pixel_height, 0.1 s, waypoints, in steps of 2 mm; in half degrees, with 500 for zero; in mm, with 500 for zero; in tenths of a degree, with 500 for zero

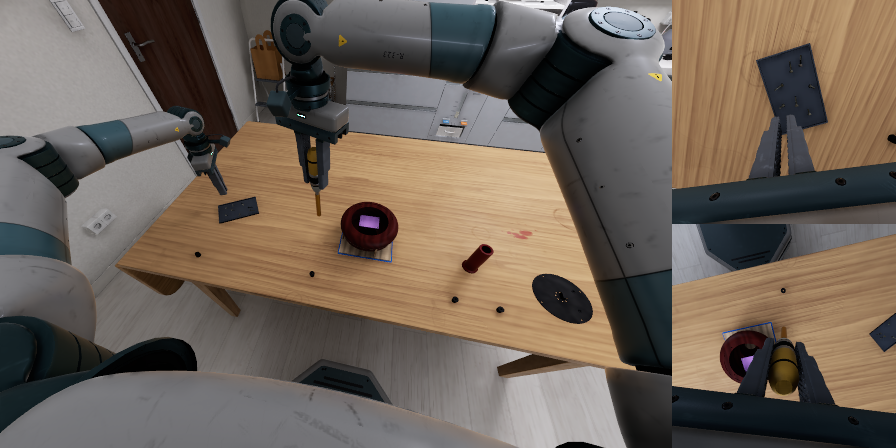R -45 329 392, 0 100 0, -85 0 53, 29. L -418 569 617, 1 100 0, 21 0 -98, 9. Base. Camera 1421, 0 78 63, 100 0 0

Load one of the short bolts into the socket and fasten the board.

R315178546501500500490 L222191423500443500501 B499501500
